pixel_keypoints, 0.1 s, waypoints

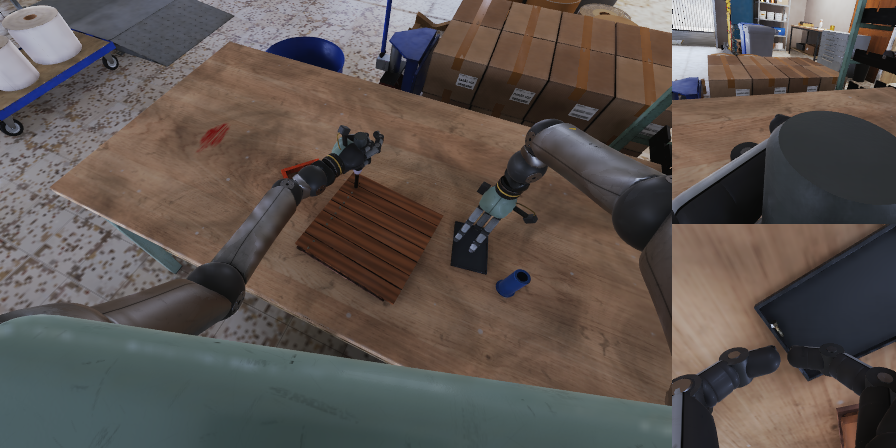R 416 -2 861, -4 55 84, -68 60 -43, 4, tips 0 -12 129, 23 103 129, 0 10 130, -23 100 132. L 112 -244 816, 74 -59 32, 67 62 -40, 0, tips 0 -1 138, 23 31 53, 0 17 77, -23 34 48. Base. Camera 768, 0 -52 -86

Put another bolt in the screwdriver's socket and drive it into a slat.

R663459499643495498641500502t500500500i500500500m500500500r500503497 L507402506541370504536365504t500485493i498459467m502472443r502454471 B500500500
